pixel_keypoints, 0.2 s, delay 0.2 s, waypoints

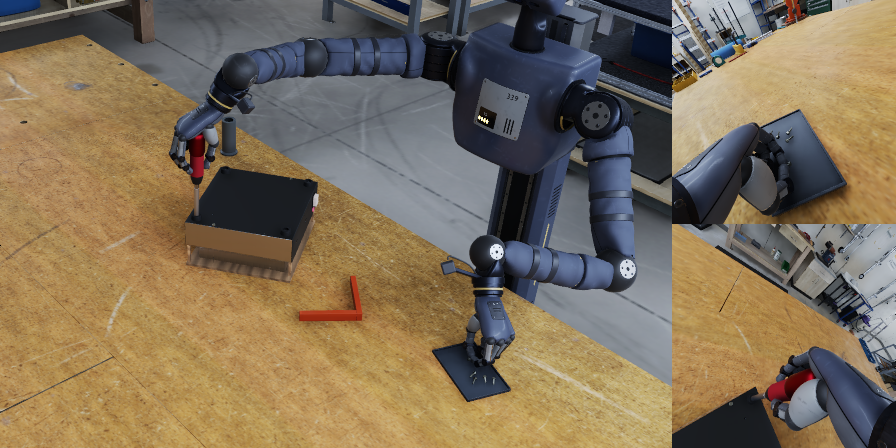R -293 -124 1798, -4 82 58, -93 19 -32, 22, tips 15 28 123, 24 66 124, 6 66 124, -10 43 56, -22 42 51. L 274 278 1712, -31 85 43, -40 -53 75, 0, tips 18 -39 106, 19 -52 108, 6 -44 68, -10 -40 61, -21 -39 55. Base. Camera 1152, 6 -83 -55

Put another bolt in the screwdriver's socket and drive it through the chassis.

R358337500367411499354413501t502519494i499492498m500494498r500500500l501499502 L658625496633691496638701496t501491495i502508495m500500495r500499496l500499497 B500500500
